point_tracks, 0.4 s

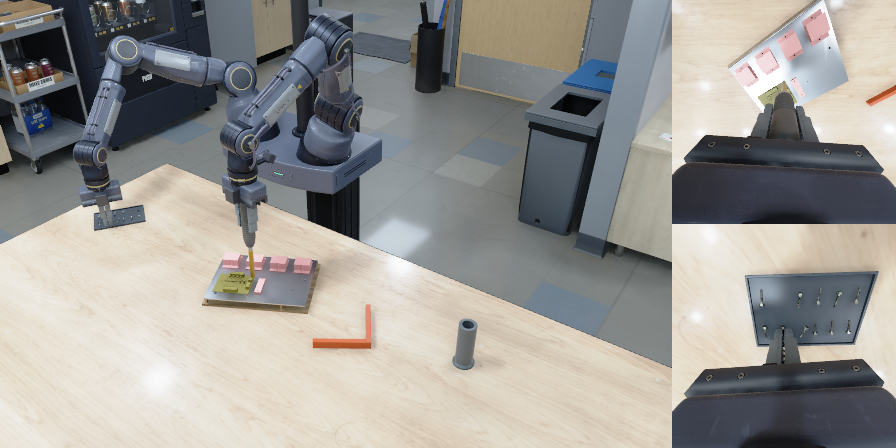R -678 -8 1856, 2 84 55, 93 -22 31, 2. L -213 0 1501, 0 85 53, 72 37 -59, 31. Base. Camera 1007, -2 -84 -54
0: (97.9, 185.0, 1.790)
1: (103.1, 221.0, 1.852)
2: (110.7, 219.4, 1.859)
10: (242.4, 178.8, 1.437)
11: (253.2, 226.9, 1.486)
12: (239.7, 219.0, 1.516)
base: (0.000, 0.000, 0.000)

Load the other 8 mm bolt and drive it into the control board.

0: (98.1, 185.6, 1.791)
1: (103.6, 221.4, 1.854)
2: (110.6, 219.9, 1.860)
10: (241.8, 176.3, 1.434)
11: (248.9, 222.1, 1.492)
12: (243.6, 219.1, 1.504)
